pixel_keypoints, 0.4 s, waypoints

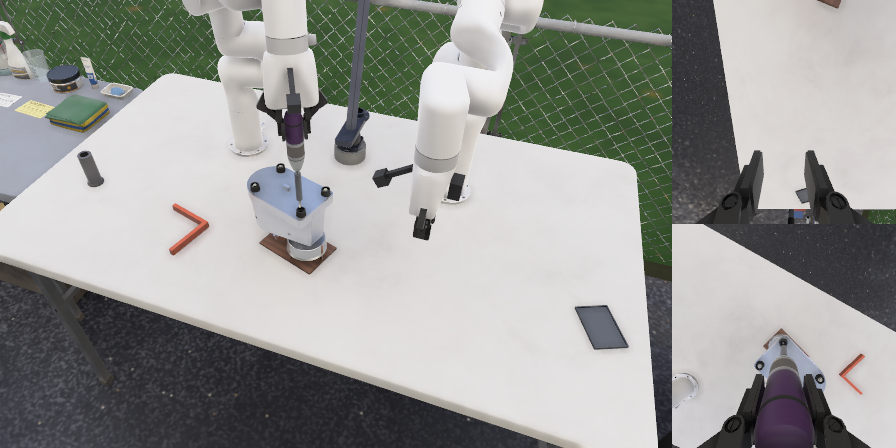R -83 -193 1015, 3 83 56, -99 10 -9, 37. L 173 -6 995, 0 71 71, 34 -66 67, 40. Camera 1010, 0 -71 -71

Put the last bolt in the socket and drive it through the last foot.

R453267500462357499453357502 L596422500
